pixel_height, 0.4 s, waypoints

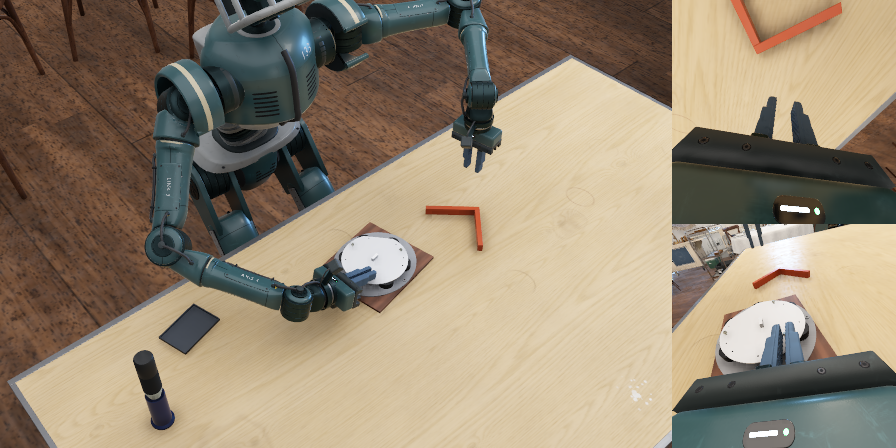R 40 1381 1219, 74 27 62, 65 -5 -76, 6. L 306 1334 1531, 0 100 0, -78 0 63, 22. Base. Camera 1432, -2 71 71, 100 2 0

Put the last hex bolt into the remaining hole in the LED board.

R368275044500500500494 B500500500
